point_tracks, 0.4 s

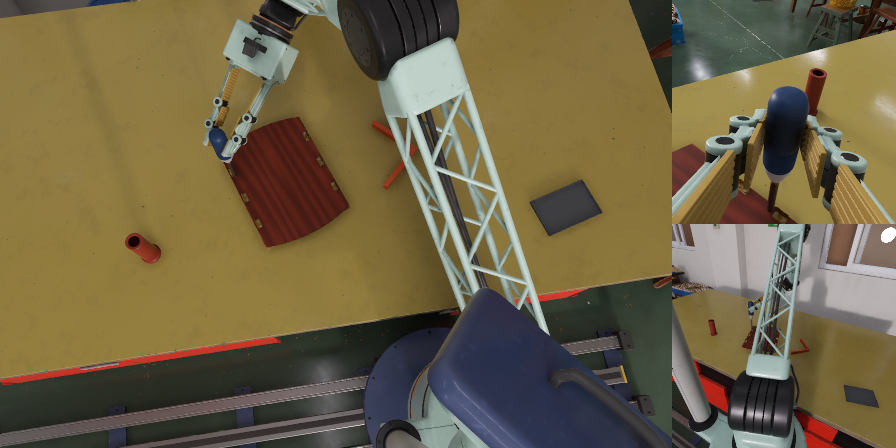R -244 -178 1134, -45 86 25, -85 -50 16, 35. Base. Camera 1235, -1 -30 -95
0: (244.0, 88.1, 1.104)
1: (231.5, 145.9, 1.129)
2: (210.4, 133.6, 1.138)
base: (0.000, 0.000, 0.000)

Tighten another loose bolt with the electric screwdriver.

0: (243.5, 87.4, 1.105)
1: (229.2, 144.1, 1.131)
2: (211.7, 133.9, 1.138)
